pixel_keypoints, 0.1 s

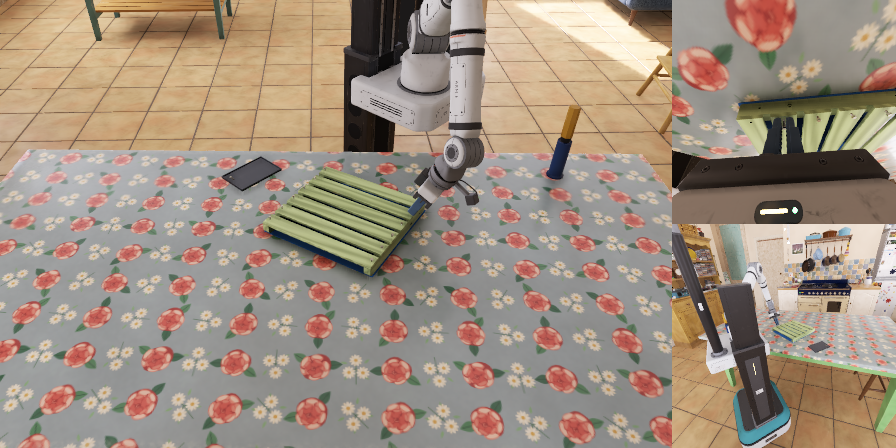R 199 -39 1386, -38 54 75, -53 54 -66, 6. Base. Camera 1672, 0 -77 -64

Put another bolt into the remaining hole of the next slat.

R602434500578474499575480502 B500500500
